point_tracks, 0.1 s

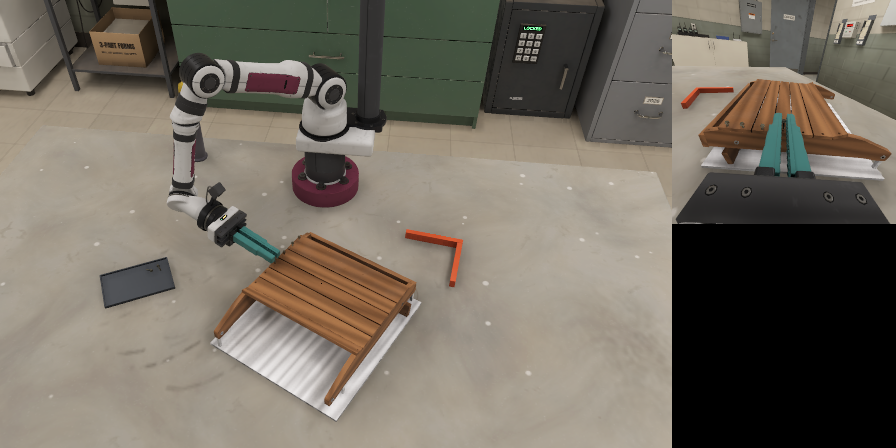R -132 63 1234, 82 49 -29, -55 57 -60, 6. Camera 997, 0 -72 -69
0: (225.5, 224.8, 1.268)
1: (274.5, 249.7, 1.242)
2: (266.6, 257.4, 1.226)

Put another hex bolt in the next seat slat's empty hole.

0: (225.7, 225.8, 1.270)
1: (273.7, 251.6, 1.242)
2: (267.6, 257.5, 1.230)
